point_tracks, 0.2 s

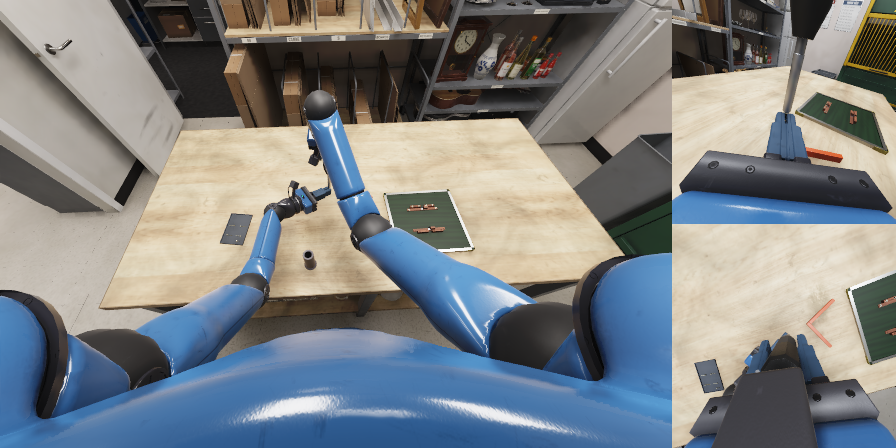R -28 -226 744, 4 20 98, 99 10 -6, 37. L -34 -130 885, 83 -41 38, 55 72 -43, 2. Base. Camera 829, 0 -52 -86
0: (323.2, 133.5, 0.626)
1: (318.0, 154.1, 0.745)
2: (335.1, 155.4, 0.742)
10: (299.3, 201.5, 0.839)
11: (327.8, 192.0, 0.880)
12: (324.9, 188.4, 0.889)
base: (0.000, 0.000, 0.000)

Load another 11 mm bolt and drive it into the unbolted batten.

0: (323.3, 135.1, 0.629)
1: (319.6, 155.5, 0.748)
2: (333.6, 156.6, 0.746)
10: (299.3, 201.3, 0.838)
11: (327.7, 191.5, 0.878)
12: (325.0, 188.2, 0.887)
